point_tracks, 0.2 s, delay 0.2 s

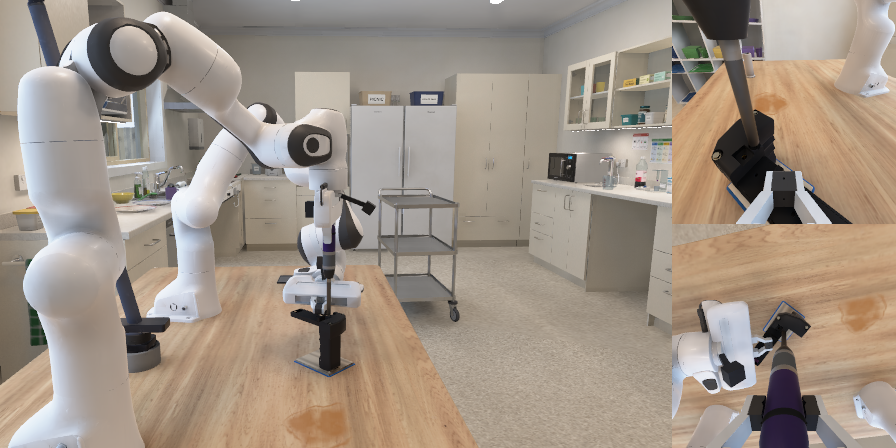R -16 28 1119, 1 99 15, -13 15 -98, 30. L -42 209 1191, -12 43 -89, -99 -4 12, 0. Camera 524, 0 -99 -16
0: (327.2, 183.3, 1.101)
1: (329.6, 233.3, 1.143)
2: (326.5, 237.0, 1.094)
10: (324.8, 281.4, 1.298)
11: (313.9, 307.4, 1.192)
12: (321.9, 307.9, 1.190)

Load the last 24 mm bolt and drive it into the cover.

0: (327.0, 185.9, 1.101)
1: (329.3, 236.1, 1.139)
2: (326.8, 239.3, 1.099)
10: (324.5, 283.1, 1.300)
11: (312.9, 308.4, 1.193)
12: (322.7, 308.8, 1.190)
